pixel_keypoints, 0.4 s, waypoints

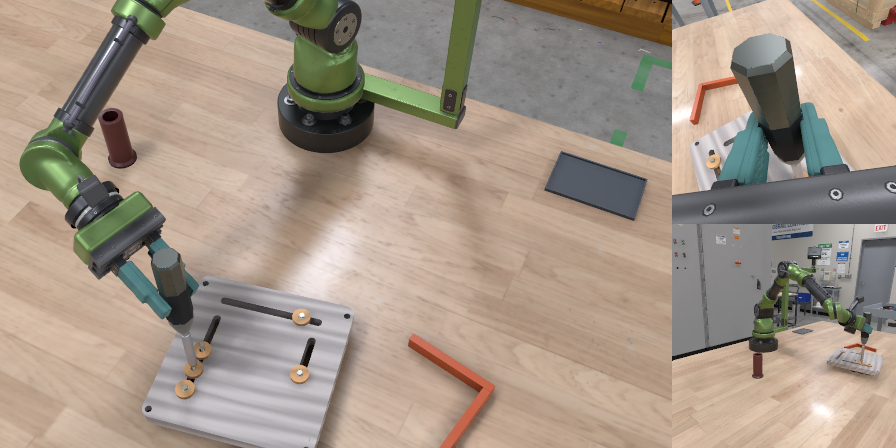R -188 83 906, 68 73 -7, -66 57 -49, 31. Camera 957, 1 -64 -77

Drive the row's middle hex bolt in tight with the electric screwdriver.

R272496501345601493332617510
